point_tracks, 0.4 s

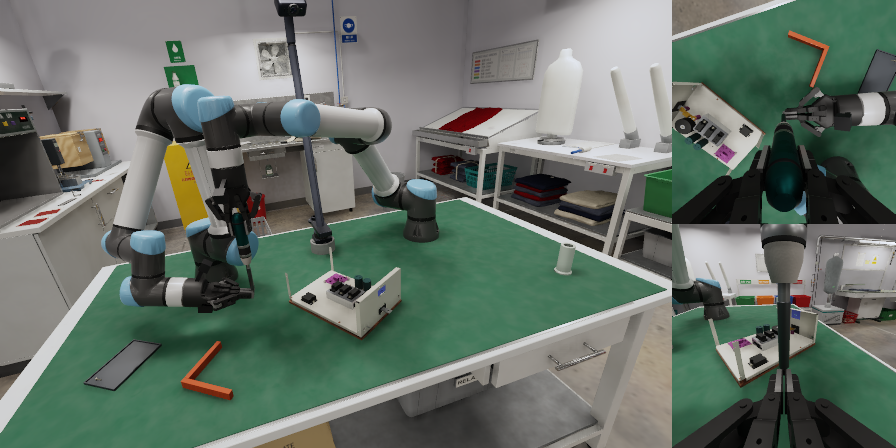R -248 188 869, 99 5 15, 12 37 -92, 2. L -240 3 796, 8 93 36, -100 8 2, 30. Camera 1360, -8 -92 -38
0: (197.1, 291.6, 0.851)
1: (244.2, 290.2, 0.879)
2: (243.1, 294.8, 0.859)
10: (228.8, 176.8, 0.753)
11: (228.4, 225.0, 0.797)
12: (248.2, 223.4, 0.796)

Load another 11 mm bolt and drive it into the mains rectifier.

0: (197.2, 291.5, 0.851)
1: (244.2, 290.4, 0.878)
2: (243.2, 294.6, 0.860)
10: (229.6, 176.4, 0.752)
11: (231.3, 223.7, 0.800)
12: (245.9, 224.0, 0.791)
